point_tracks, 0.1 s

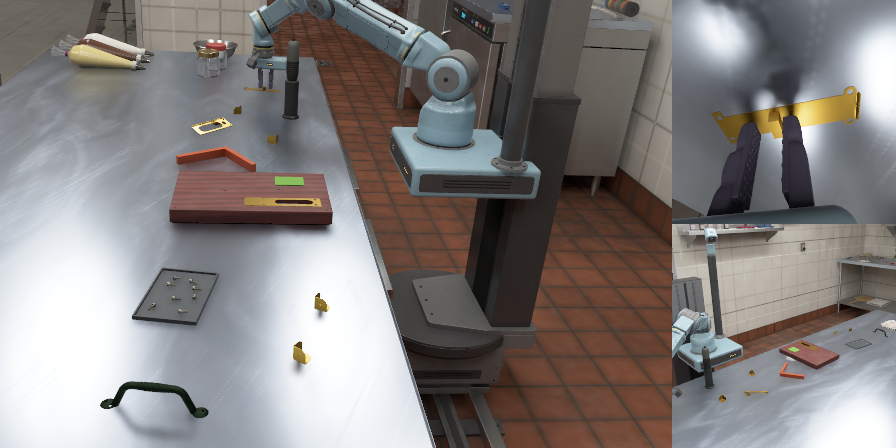R -234 -446 2222, -7 90 44, -100 -9 3, 20. Base. Camera 586, 7 -90 -43
0: (262.3, 45.0, 2.169)
1: (267.7, 83.5, 2.221)
2: (255.4, 82.4, 2.222)
base: (0.000, 0.000, 0.000)

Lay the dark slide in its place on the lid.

0: (262.9, 46.6, 2.170)
1: (268.3, 85.0, 2.223)
2: (255.9, 84.0, 2.224)
